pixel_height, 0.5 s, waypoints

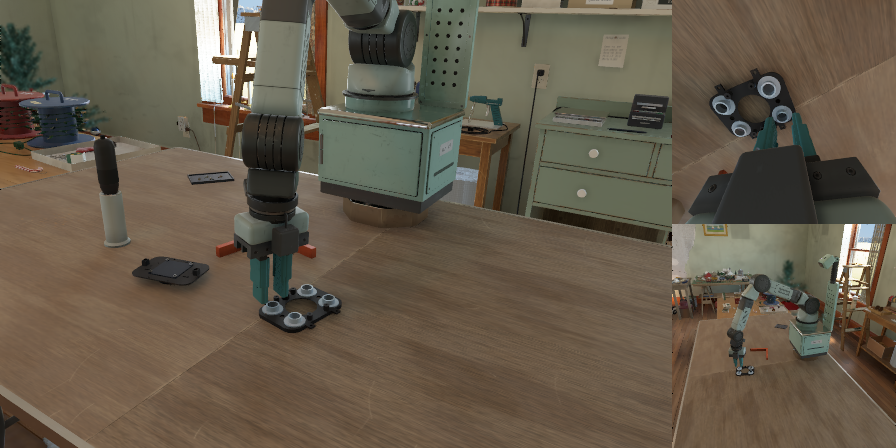R -86 373 670, -4 100 4, -79 -1 -61, 24. Camera 414, 1 37 93, 100 -3 0

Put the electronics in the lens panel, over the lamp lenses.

R225267052498464497545
